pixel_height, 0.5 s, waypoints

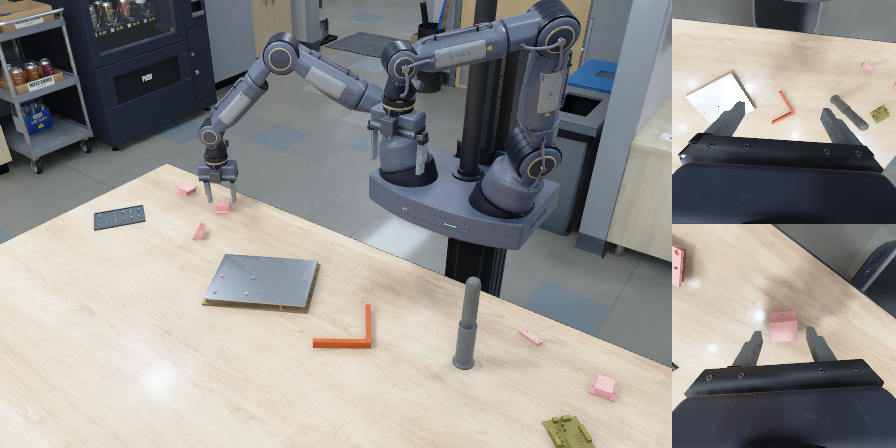R -364 966 1640, 1 100 1, 100 -1 -4, 63. L 122 635 1227, 0 100 0, 80 0 -60, 110. Base. Camera 1007, -1 54 84, 100 2 0

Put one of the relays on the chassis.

R222204019499500500500 L395160372
